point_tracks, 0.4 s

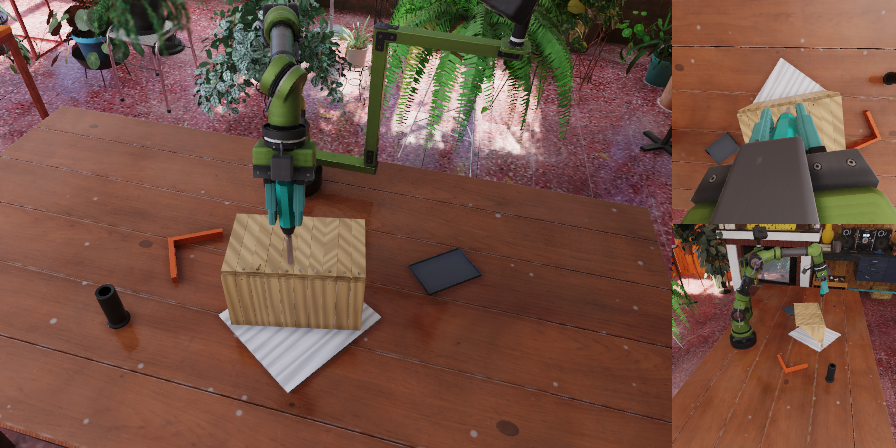R -83 -13 804, -3 91 42, -100 -4 2, 32. Camera 887, 2 -72 -70
0: (284.0, 145.0, 0.754)
1: (300.6, 215.9, 0.804)
2: (269.4, 214.5, 0.805)

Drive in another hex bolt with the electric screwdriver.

0: (295.0, 144.9, 0.749)
1: (301.3, 215.8, 0.799)
2: (289.3, 215.3, 0.799)
